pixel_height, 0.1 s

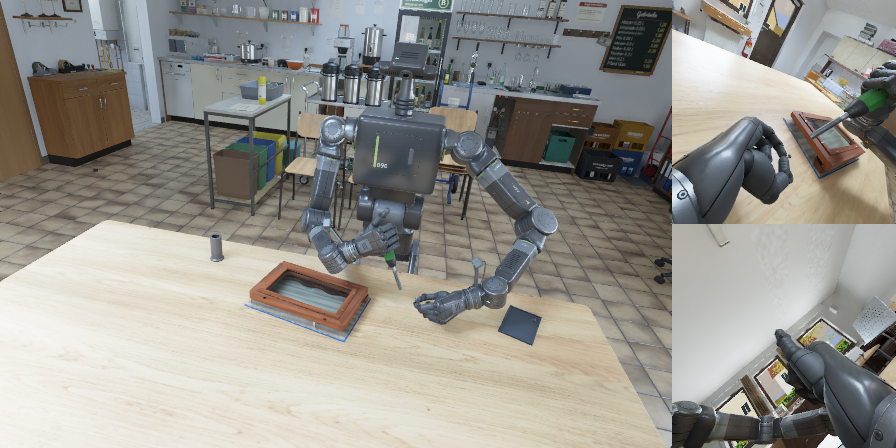R 217 501 1019, 84 -32 44, 24 -52 -82, 0, tips 66 95 79, 22 37 66, 5 33 61, -11 30 60, -27 35 68. L 281 712 940, -77 37 52, 56 0 83, 0, tips 18 -40 105, 19 -53 107, 6 -45 62, -10 -43 56, -22 -42 51. Base. Camera 779, 3 45 89, 100 -7 0

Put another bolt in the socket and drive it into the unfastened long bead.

R399224273499500500500t498501500i500502497m500504495r499504496l501501496 L405300069505498508501t501495497i501505498m500501501r499500500l500500500 B500500500
